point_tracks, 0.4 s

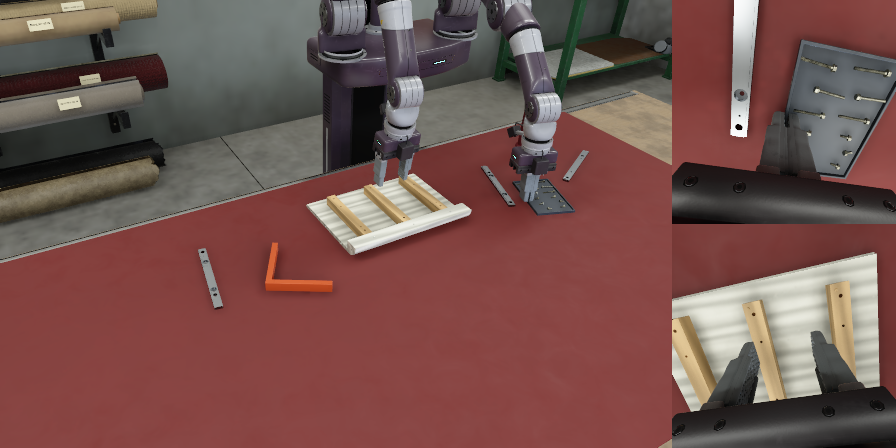R 129 -113 1383, -7 74 67, 89 -26 38, 56. L 466 -72 1433, 2 83 55, 99 -10 12, 3. Base. Camera 1543, 1 -81 -58
0: (397.3, 132.5, 1.302)
1: (376.0, 178.9, 1.369)
2: (403.5, 171.5, 1.398)
10: (534.2, 149.1, 1.367)
11: (530.3, 193.1, 1.434)
12: (521.4, 194.0, 1.431)
base: (0.000, 0.000, 0.000)

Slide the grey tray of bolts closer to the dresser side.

0: (397.5, 132.4, 1.302)
1: (376.2, 178.8, 1.369)
2: (403.7, 171.5, 1.398)
10: (529.5, 146.6, 1.391)
11: (524.1, 189.2, 1.462)
12: (516.5, 189.9, 1.459)
base: (0.000, 0.000, 0.001)
